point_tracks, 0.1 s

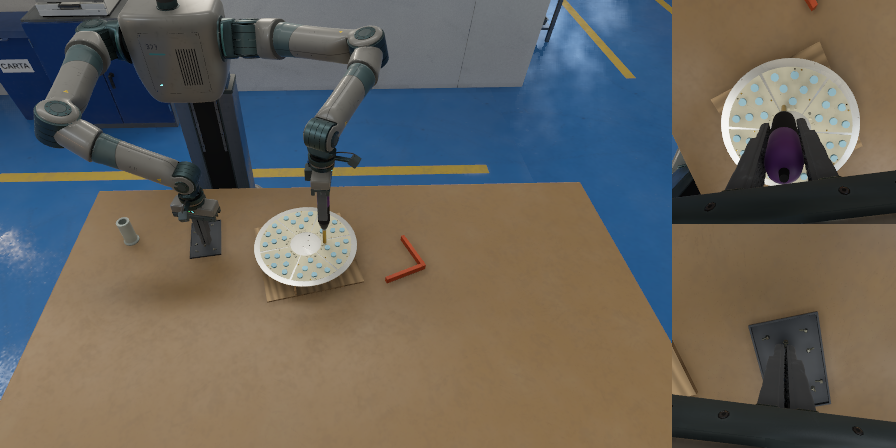R -405 49 1416, 0 67 74, -98 -13 12, 2. L -34 -37 1273, 0 68 74, -8 74 -67, 35. Base. Camera 1109, 0 -67 -74
0: (196.4, 212.3, 1.327)
1: (208.6, 239.3, 1.415)
2: (201.9, 238.4, 1.417)
10: (321.7, 177.6, 1.184)
11: (321.8, 216.8, 1.254)
12: (323.7, 202.7, 1.291)
base: (0.000, 0.000, 0.000)

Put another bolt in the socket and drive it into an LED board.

0: (196.5, 212.5, 1.327)
1: (208.9, 239.5, 1.414)
2: (201.8, 238.5, 1.417)
10: (322.3, 179.6, 1.191)
11: (322.8, 214.0, 1.273)
12: (323.5, 208.9, 1.286)
